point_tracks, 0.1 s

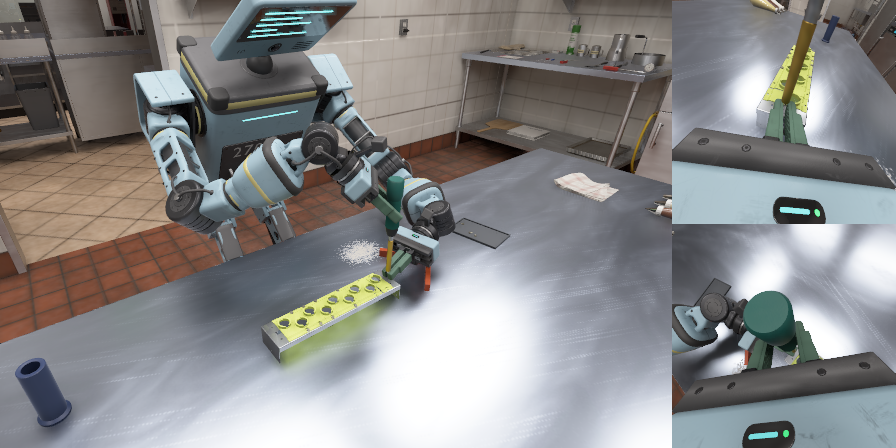R 121 -25 829, 72 62 30, -6 49 -87, 29. L 122 110 913, -66 59 -46, -73 -34 60, 5. Base. Camera 601, 0 -87 -49
0: (352.4, 172.5, 0.793)
1: (393.1, 205.4, 0.850)
2: (394.6, 216.7, 0.807)
10: (418.5, 239.0, 0.969)
11: (384.4, 269.0, 0.920)
12: (393.2, 273.5, 0.905)
base: (0.000, 0.000, 0.000)

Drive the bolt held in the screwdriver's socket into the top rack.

0: (352.5, 172.6, 0.793)
1: (393.7, 208.6, 0.837)
2: (394.3, 213.2, 0.820)
10: (418.3, 240.2, 0.971)
11: (383.9, 270.4, 0.924)
12: (393.4, 275.3, 0.908)
